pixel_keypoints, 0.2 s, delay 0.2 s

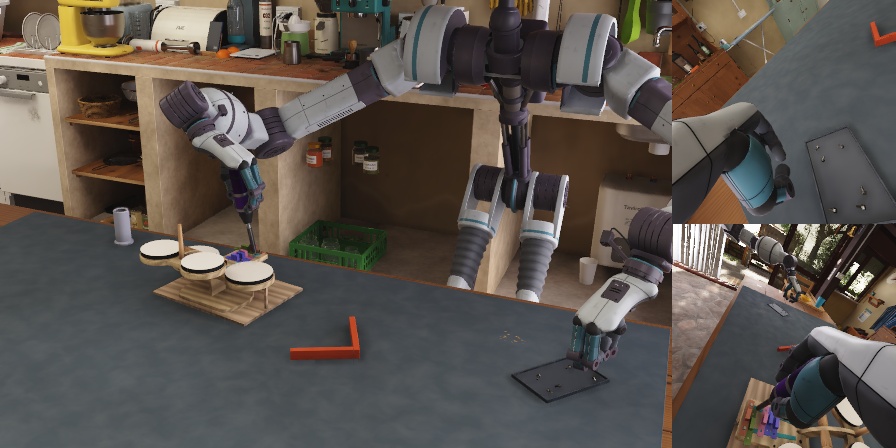R -204 -47 1736, 14 93 34, 73 14 -67, 25, tips 23 37 153, 33 80 154, 9 83 153. L 440 244 1342, -1 93 37, 78 -23 58, 0, tips 24 -44 134, 27 -72 136, 9 -54 93. Base. Camera 1547, 0 -93 -37

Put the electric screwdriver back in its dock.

R399389499404465497412467502t501526491i498492498m499484494 L763618500t500500500i500500500m500500500 B500500500
